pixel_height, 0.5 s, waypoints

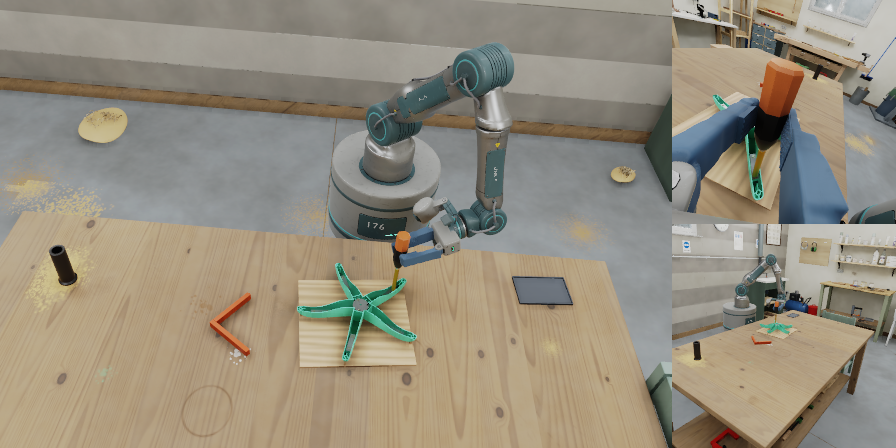R 217 1116 1055, -93 24 -28, -29 0 96, 31. Base. Camera 1283, 4 70 71, 100 -6 0

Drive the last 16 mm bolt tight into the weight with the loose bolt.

R396248166500501500491 B500500500
